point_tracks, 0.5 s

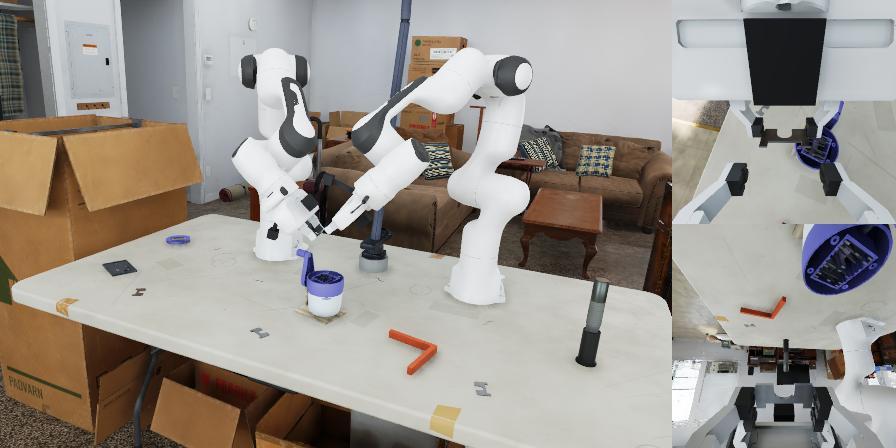R -53 18 1325, 66 75 6, 22 -27 94, 49. L -5 0 1308, -72 61 34, 21 -27 94, 62. Camera 662, 4 -96 -28
0: (282.3, 194.6, 1.318)
1: (310.4, 234.2, 1.293)
2: (317.4, 226.4, 1.358)
10: (368.6, 192.8, 1.268)
11: (336.6, 218.7, 1.347)
12: (329.4, 227.5, 1.270)

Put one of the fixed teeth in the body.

0: (282.3, 194.7, 1.318)
1: (310.9, 233.7, 1.297)
2: (317.0, 226.9, 1.353)
10: (364.2, 194.4, 1.271)
11: (332.5, 220.1, 1.350)
12: (325.1, 229.0, 1.273)
